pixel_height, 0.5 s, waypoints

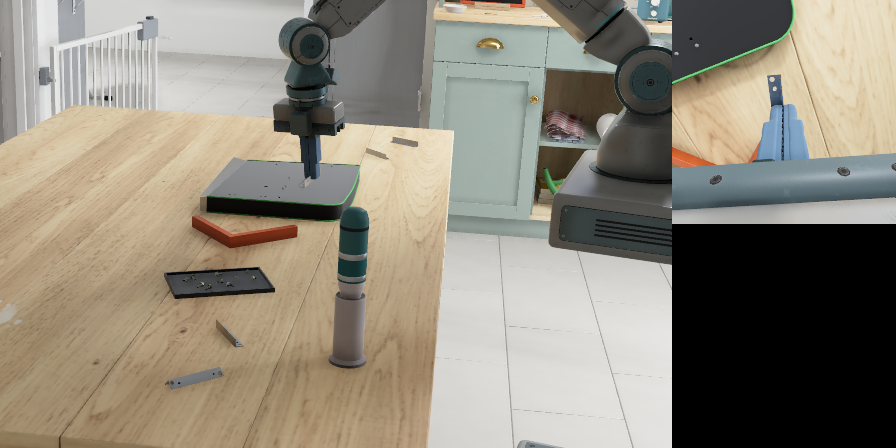R -20 474 1851, 9 99 9, 93 -5 -37, 0. Base. Camera 581, 1 29 96, 100 -4 0

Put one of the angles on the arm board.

R293163091491476507500
